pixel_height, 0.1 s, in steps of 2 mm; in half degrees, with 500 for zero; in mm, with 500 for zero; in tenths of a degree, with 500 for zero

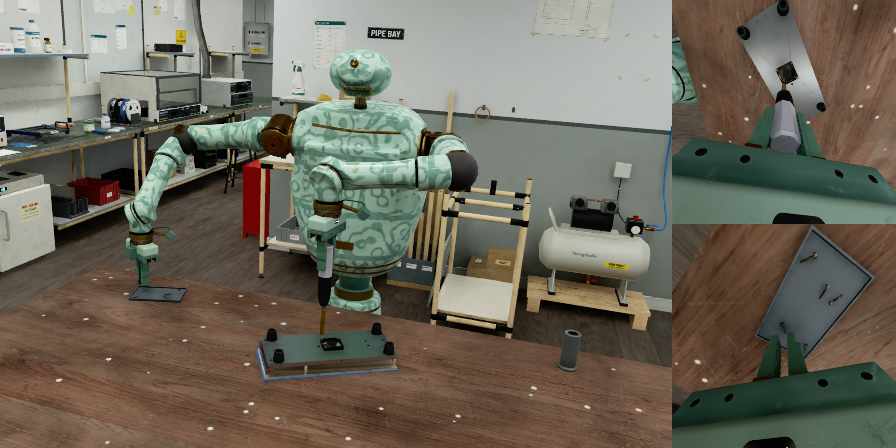R -533 716 1699, 0 100 0, 69 0 -72, 10. L 2 510 1370, 0 100 -1, -44 0 -90, 29. Base. Camera 1515, 2 29 96, 100 -5 0

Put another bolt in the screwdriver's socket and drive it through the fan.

L324263501500500500490 B500500500
